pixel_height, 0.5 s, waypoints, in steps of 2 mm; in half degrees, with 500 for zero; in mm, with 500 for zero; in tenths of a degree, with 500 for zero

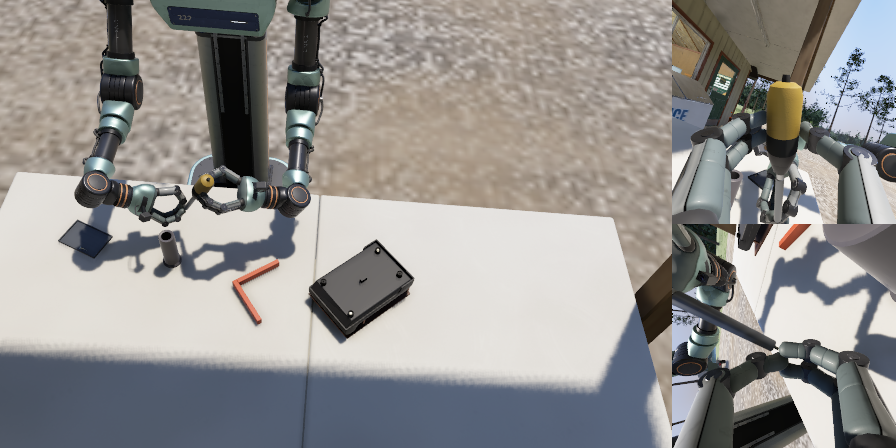R -298 1320 987, 84 50 19, -40 82 -40, 0, tips 0 -5 129, 12 4 130, -12 2 130. L -227 1173 942, -90 -40 -18, -6 -30 95, 30, tips 0 23 144, 12 -24 146, -12 -24 146. Base. Camera 2164, 6 81 59, 100 -7 0

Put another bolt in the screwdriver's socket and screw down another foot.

R184207422t500504497i500496498m500497498 L213188490498495518485t500477491i500519493m500519494 B500500500
